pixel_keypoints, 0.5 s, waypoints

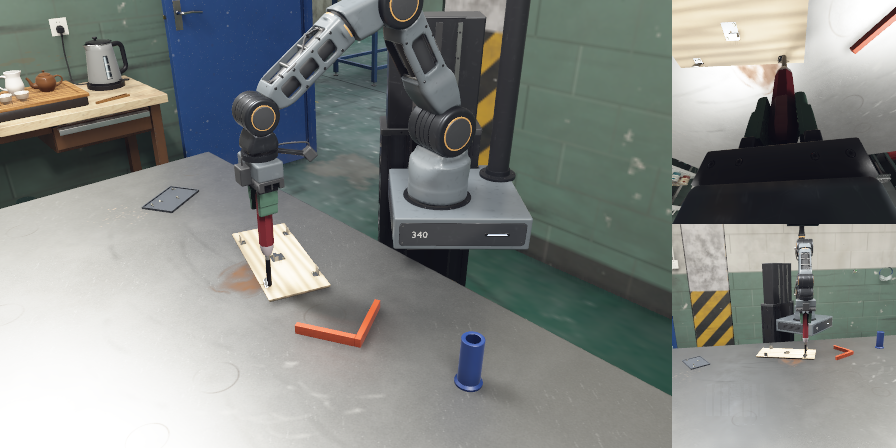R -143 -37 1173, 2 88 48, 52 40 -76, 28. Base. Camera 1477, -2 -88 -47

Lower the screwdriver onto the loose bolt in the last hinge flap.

R423386503425468493430473511 B500500500
